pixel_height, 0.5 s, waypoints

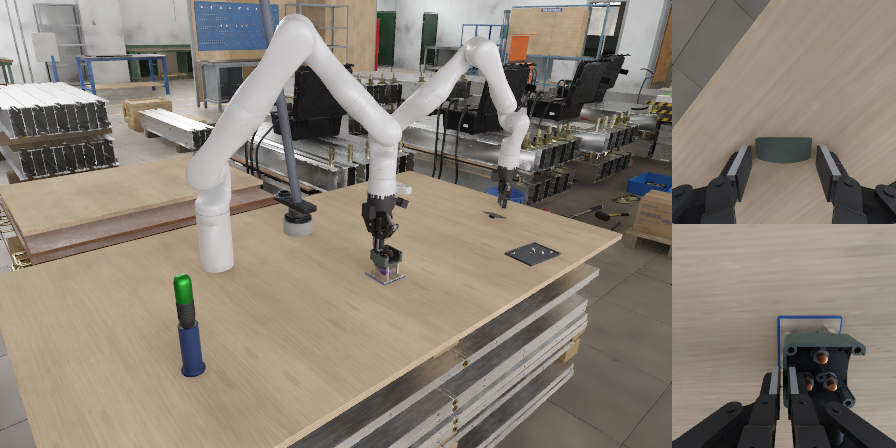R 126 552 1205, -1 100 0, 60 0 -80, 6. L 661 625 1754, 0 100 0, -12 0 -99, 57. Camera 645, 0 38 92, 100 -1 0

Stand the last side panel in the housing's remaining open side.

R378240093500500500502 L501200021500500500479
